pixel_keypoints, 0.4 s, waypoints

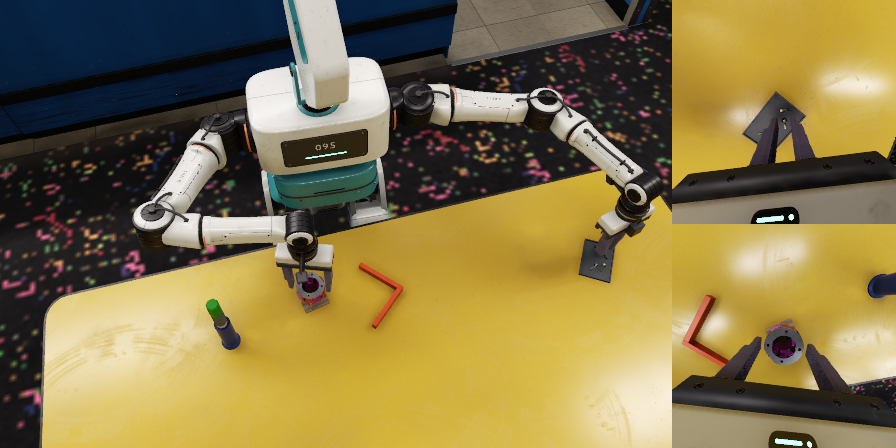R -65 150 1455, 5 54 84, -99 -8 11, 83. L 704 61 1521, 5 54 84, 89 -41 21, 22. Base. Camera 1379, -5 -54 -84

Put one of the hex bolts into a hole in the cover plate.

R469550496495589495451583496 L783496499773528499760538499 B500500500
